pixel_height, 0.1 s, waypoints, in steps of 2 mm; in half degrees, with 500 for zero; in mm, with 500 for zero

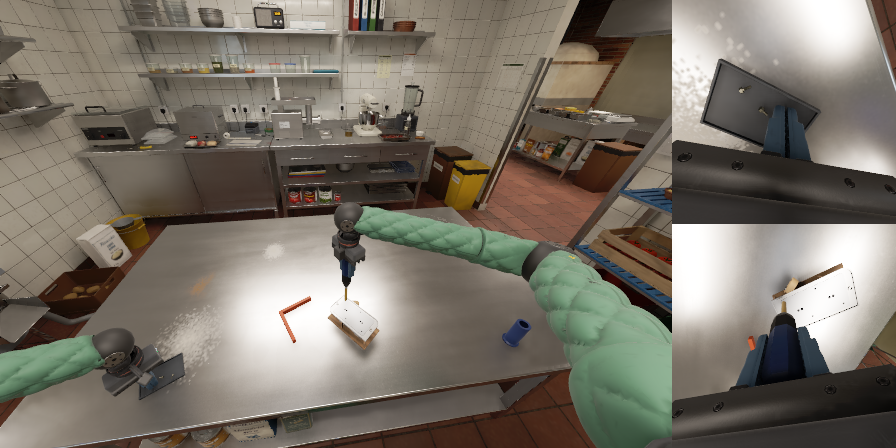R 39 557 522, 0 100 0, 59 0 -80, 32. L -540 763 267, 0 100 0, -65 0 -76, 2. Camera 1538, 0 58 82, 100 0 0

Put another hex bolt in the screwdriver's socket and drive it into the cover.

R346269489499500501490 L150382388500500500499
